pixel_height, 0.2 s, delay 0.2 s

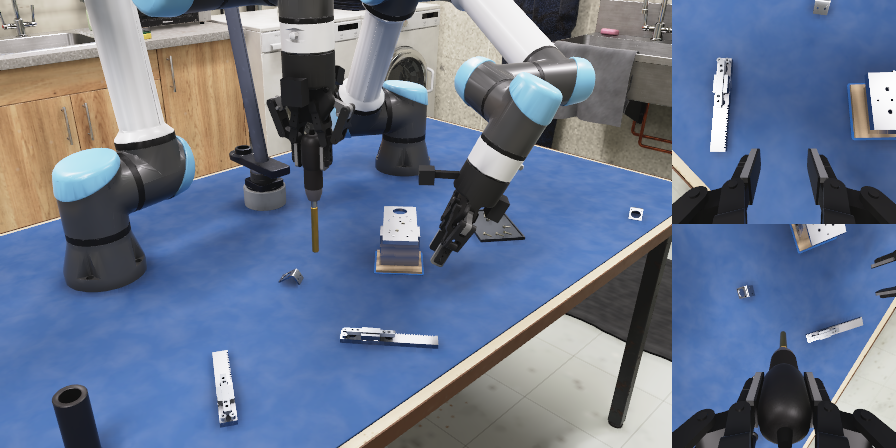R -40 299 864, 1 100 0, 90 -1 -43, 35. L 168 470 882, -42 91 4, 11 0 99, 42. Camera 592, -1 44 90, 100 1 0

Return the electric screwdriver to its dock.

R264165298500517500490 L415273102496500469500
